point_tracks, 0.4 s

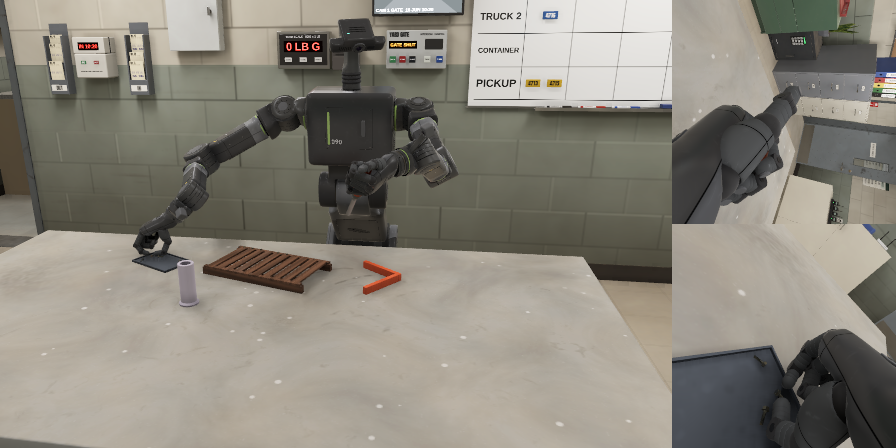R -544 96 1708, -14 95 29, -98 -10 -16, 3, tips 18 34 107, 18 60 108, 7 44 74, -10 40 66, -22 40 59. L 6 -131 1251, -96 -25 -16, 12 -81 57, 0, tips 68 -94 80, 21 -39 70, 5 -33 61, -11 -31 60, -28 -41 71. Base. Camera 618, -1 -95 -31
0: (152.7, 217.1, 1.672)
1: (154.8, 256.0, 1.710)
2: (146.7, 255.3, 1.706)
3: (0.018, 0.034, 0.107)
4: (0.018, 0.060, 0.108)
5: (0.007, 0.044, 0.074)
6: (-0.010, 0.040, 0.066)
7: (-0.022, 0.040, 0.059)
10: (389.9, 177.1, 1.270)
11: (338.3, 159.1, 1.257)
12: (337.2, 166.1, 1.245)
13: (0.068, -0.094, 0.080)
14: (0.021, -0.039, 0.070)
15: (0.005, -0.033, 0.061)
16: (-0.011, -0.031, 0.060)
17: (-0.028, -0.041, 0.071)
base: (0.000, 0.000, 0.000)

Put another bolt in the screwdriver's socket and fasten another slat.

0: (152.8, 217.9, 1.673)
1: (154.4, 256.7, 1.710)
2: (147.4, 256.1, 1.707)
3: (0.018, 0.038, 0.106)
4: (0.019, 0.055, 0.108)
7: (-0.021, 0.040, 0.059)
10: (389.8, 176.8, 1.270)
11: (338.1, 159.0, 1.257)
12: (337.1, 165.9, 1.245)
13: (0.065, -0.095, 0.080)
14: (0.022, -0.040, 0.065)
15: (0.005, -0.036, 0.057)
16: (-0.011, -0.034, 0.057)
17: (-0.028, -0.042, 0.070)
